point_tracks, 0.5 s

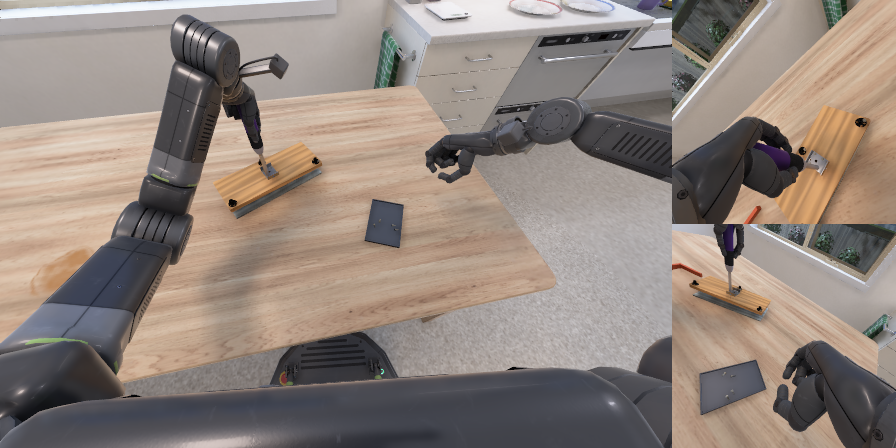R 240 -116 547, -28 63 72, -54 -73 43, 2, tips 17 35 106, 18 59 107, 6 43 74, -10 40 66, -22 39 60. L -202 -226 558, -4 59 81, 18 80 -58, 21, tips 18 -28 123, 23 -64 125, 5 -65 124, -10 -43 56, -22 -42 51. Base. Head -3 53. Camera 555, 0 -53 -85
0: (469.5, 128.8, 0.460)
1: (437.6, 178.0, 0.542)
2: (431.1, 172.4, 0.551)
3: (0.017, 0.035, 0.106)
4: (0.018, 0.059, 0.107)
5: (0.006, 0.043, 0.074)
6: (-0.010, 0.040, 0.066)
7: (-0.022, 0.039, 0.060)
10: (237.9, 77.5, 0.461)
11: (252.6, 136.3, 0.546)
12: (253.2, 126.8, 0.570)
13: (0.018, -0.028, 0.123)
14: (0.023, -0.064, 0.125)
15: (0.005, -0.065, 0.124)
16: (-0.010, -0.043, 0.056)
17: (-0.022, -0.042, 0.051)
base: (0.000, 0.000, 0.000)
head: (-0.059, 0.922)

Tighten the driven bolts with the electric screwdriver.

0: (469.1, 128.6, 0.460)
1: (437.3, 177.8, 0.543)
2: (431.0, 172.2, 0.552)
3: (0.018, 0.035, 0.106)
7: (-0.021, 0.039, 0.060)
10: (240.1, 83.7, 0.472)
11: (253.9, 138.3, 0.562)
12: (254.2, 133.8, 0.573)
13: (0.018, -0.057, 0.111)
14: (0.021, -0.051, 0.120)
15: (0.005, -0.051, 0.118)
16: (-0.010, -0.042, 0.056)
